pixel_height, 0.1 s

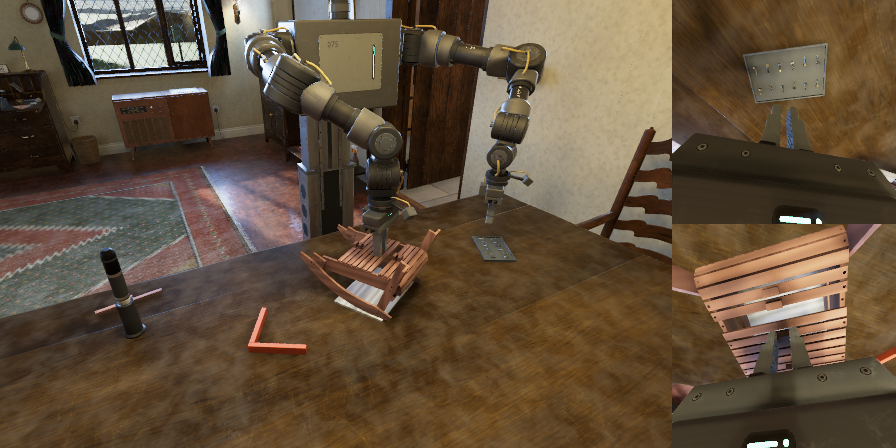R 104 517 833, 1 100 0, -55 1 -83, 17. L 475 550 1059, 0 100 0, -40 0 -92, 10. Base. Camera 657, -1 47 88, 100 2 0

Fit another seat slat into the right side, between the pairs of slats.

R379249139500500500514 L489217108500500500501 B500500500
